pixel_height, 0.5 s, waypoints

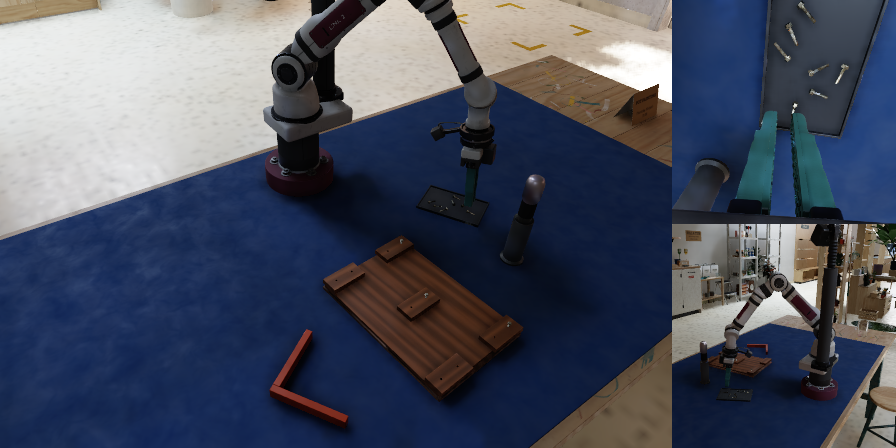R 306 689 897, 7 99 -10, 44 6 90, 12. Camera 741, 0 65 76, 100 -1 0

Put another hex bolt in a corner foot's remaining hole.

R476202039502510488500
